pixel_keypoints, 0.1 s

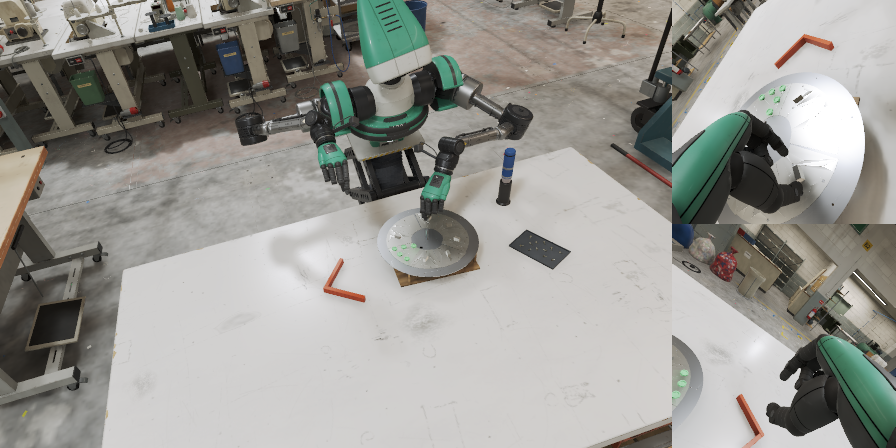R 26 -101 1320, 23 93 28, 18 24 -95, 18, tips 15 24 124, 15 69 125, 6 43 74, -10 40 66, -21 39 60. L 298 -36 1480, 8 76 64, 56 -57 60, 21, tips 15 -20 125, 15 -70 126, 7 -43 73, -10 -40 65, -21 -39 59. Base. Camera 1064, -13 -74 -66

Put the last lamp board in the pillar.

R499385500507444497509447503t500501500i500500500m500500500l500500500 L593433496594475494589483498t500497500i500500500m500499502r500500501l500500501 B500500500
